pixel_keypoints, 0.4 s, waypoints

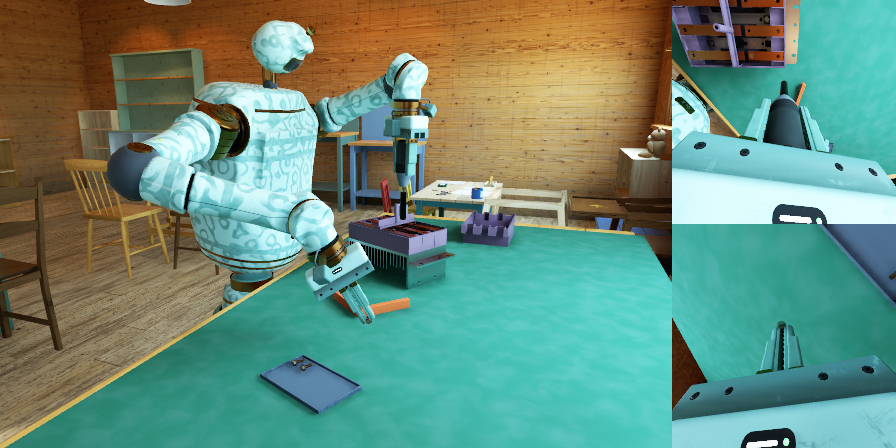R 53 163 889, 50 83 24, -86 50 4, 4. L 157 -126 1134, 0 97 23, 45 21 -87, 37. Base. Camera 445, -1 -97 -23

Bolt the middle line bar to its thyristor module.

R497532566542585578538595570 L570334488575416491562413483 B500500500
